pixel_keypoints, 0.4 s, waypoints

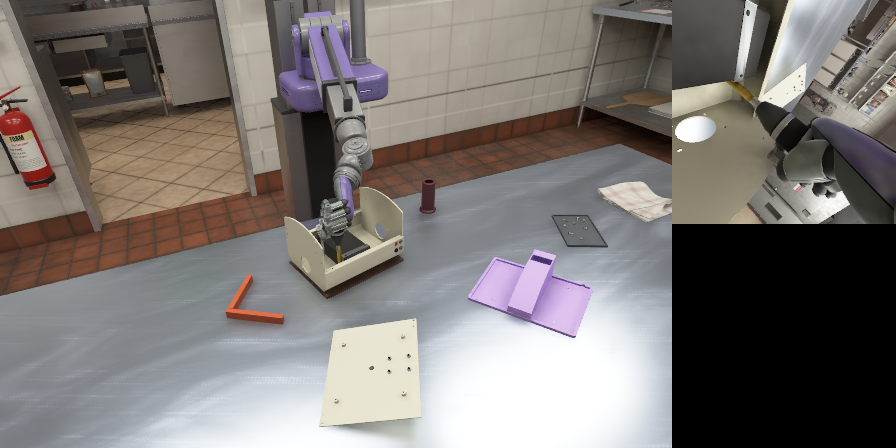R -51 11 1005, -83 49 -26, 55 62 -56, 0, tips 37 65 102, 19 31 75, 5 29 74, -8 26 68, -20 29 64. Base. Camera 711, -6 -84 -53

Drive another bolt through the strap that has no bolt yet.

R520469502473505502478513502t498508495i501500477m500501499r499502485l504501496 B500500500
